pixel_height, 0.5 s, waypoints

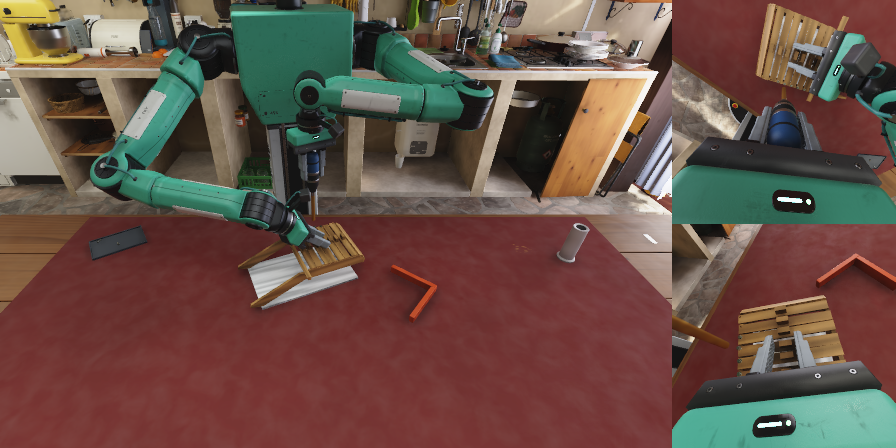R -32 602 738, 68 67 31, 42 0 -91, 30. L -58 441 812, -1 100 0, -86 -1 -52, 36. Base. Camera 700, 0 60 80, 100 -1 0

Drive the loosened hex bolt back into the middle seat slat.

R321239097500500501500 L313177247500500500490 B500500500
